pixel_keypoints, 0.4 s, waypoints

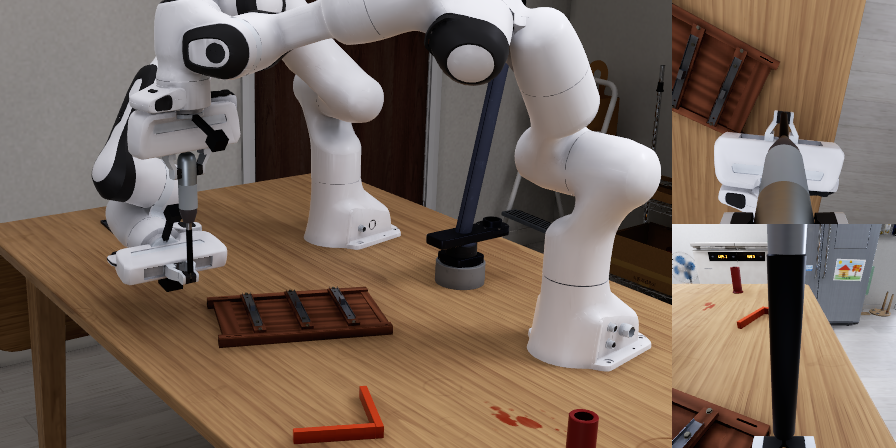R -258 92 1865, 55 42 -72, -83 16 -54, 2. L -250 -91 1795, 0 95 30, -76 20 -62, 32. Camera 774, 2 -95 -31

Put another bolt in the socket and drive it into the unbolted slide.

R322532500357575499348579501 L348311500350419504353415496
